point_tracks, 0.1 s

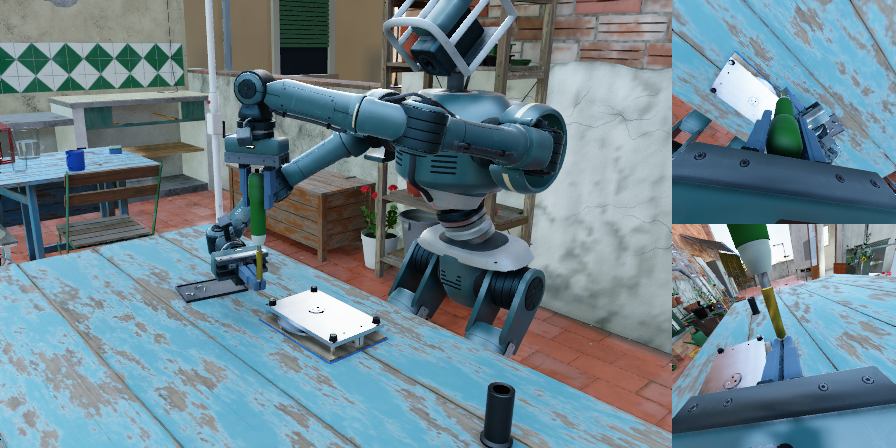R -154 117 1174, 50 38 -78, -86 15 -49, 3. L -147 -43 1118, -2 96 29, -94 -11 32, 34. Base. Camera 567, 1 -96 -30
0: (234.5, 256.5, 1.267)
1: (262.4, 281.3, 1.179)
2: (251.7, 283.6, 1.168)
10: (255.6, 136.4, 1.084)
11: (244.2, 198.7, 1.127)
12: (270.0, 201.5, 1.109)
base: (0.000, 0.000, 0.000)

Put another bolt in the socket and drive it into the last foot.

0: (234.0, 255.8, 1.266)
1: (261.2, 280.5, 1.178)
2: (251.8, 282.5, 1.168)
10: (255.7, 136.0, 1.083)
11: (252.3, 199.3, 1.121)
12: (261.9, 200.3, 1.114)
